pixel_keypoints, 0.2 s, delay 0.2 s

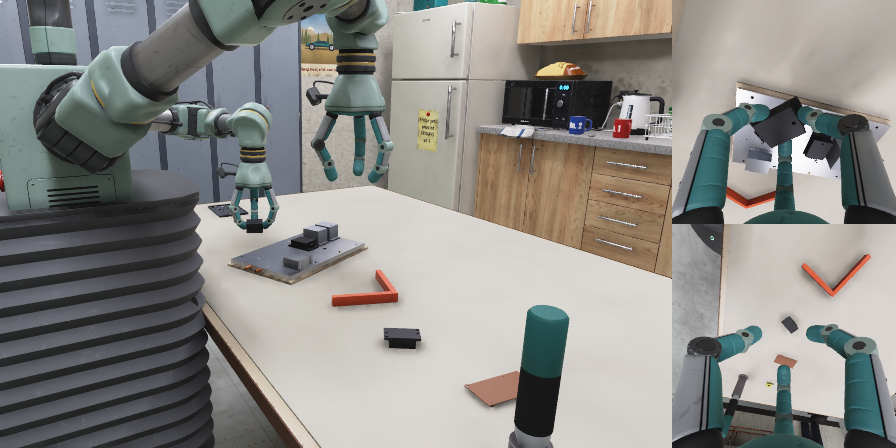R 30 -85 807, 0 96 27, 95 -8 31, 58, tips 0 -37 147, 32 19 147, -32 19 146. L -199 -5 1229, -2 96 28, -16 -28 95, 38, tips 0 26 146, 25 -13 146, -25 -12 146. Base. Camera 421, 1 -96 -27

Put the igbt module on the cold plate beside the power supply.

R518305500495422501539418499t500501500i500500500m499500500 L434427467429499457441504478t500487495i482509492m518508492 B500500500
